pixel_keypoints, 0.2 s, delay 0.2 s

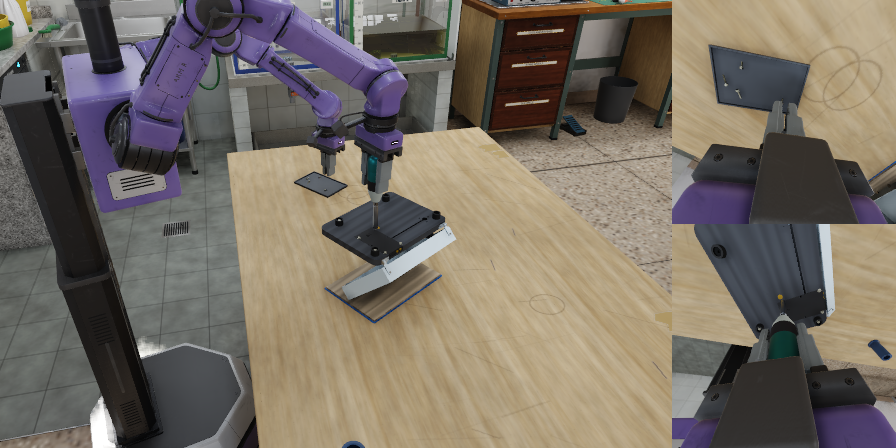R 82 -87 1113, -3 85 53, 58 45 -68, 35. L -22 -166 1642, 2 84 55, 75 35 -56, 7. Base. Camera 827, -1 -84 -55

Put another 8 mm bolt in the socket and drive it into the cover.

R540356503533434491539440513 L491365500496422498488416502 B500500500
